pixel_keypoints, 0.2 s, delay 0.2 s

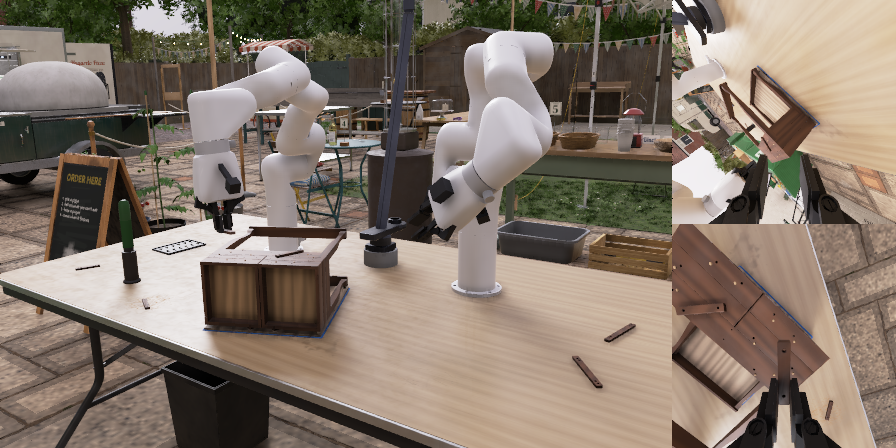R -251 -7 1370, 11 98 17, -85 18 -49, 11. L 174 2 1248, -59 54 60, 14 80 -58, 32. Camera 544, -3 -97 -23

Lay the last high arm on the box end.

R381442496389520500380522504 L665468472638550468622522466
